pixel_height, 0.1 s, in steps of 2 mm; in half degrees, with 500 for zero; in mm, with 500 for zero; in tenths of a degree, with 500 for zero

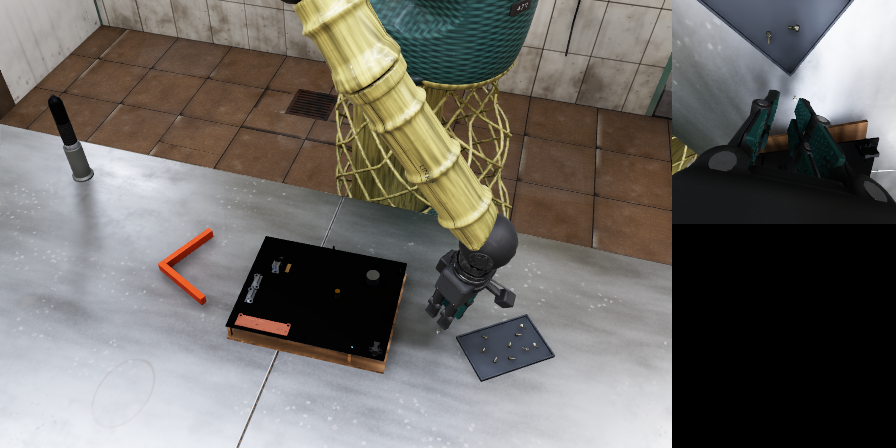R 195 941 678, -13 98 16, -75 1 -66, 23. Base. Camera 1762, 0 73 69, 100 0 0

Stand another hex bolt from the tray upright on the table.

R454310412514496512505 B500500500
